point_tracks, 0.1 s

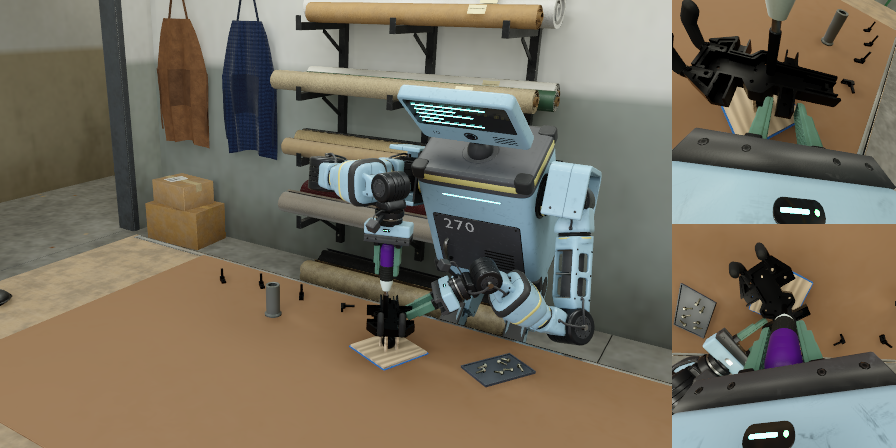R 124 111 1608, -2 96 29, -95 -11 29, 35. L 189 221 1671, -87 45 20, 5 -31 95, 30. Base. Camera 822, 2 -95 -31
0: (388.1, 221.4, 1.574)
1: (396.9, 270.0, 1.601)
2: (375.1, 267.1, 1.616)
10: (452.6, 290.0, 1.647)
11: (409.1, 306.1, 1.695)
12: (410.2, 314.8, 1.647)
base: (0.000, 0.000, 0.000)

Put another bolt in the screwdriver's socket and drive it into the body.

0: (388.2, 217.4, 1.571)
1: (390.2, 265.1, 1.603)
2: (382.1, 264.1, 1.609)
10: (456.0, 288.4, 1.645)
11: (412.4, 304.5, 1.693)
12: (413.5, 313.2, 1.645)
